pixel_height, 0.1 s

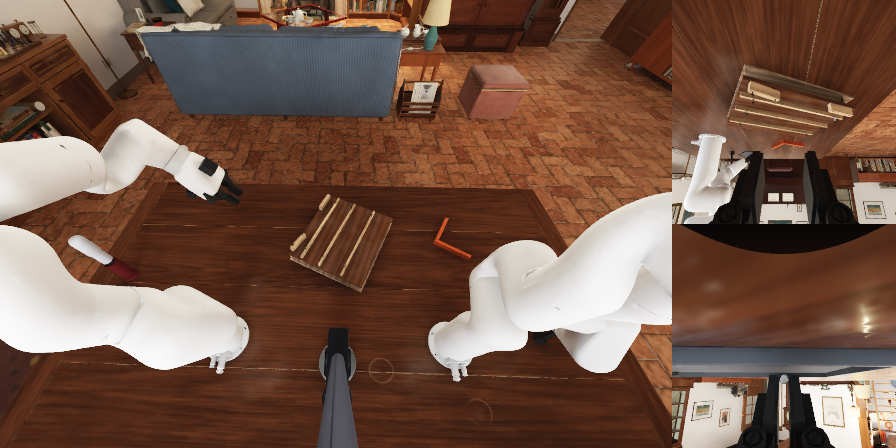R 665 765 256, 41 64 65, -85 0 53, 7. L -312 549 510, 64 77 -2, 3 0 100, 30. Camera 799, 0 81 59, 100 0 0

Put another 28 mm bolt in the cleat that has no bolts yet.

R548297051495495502501
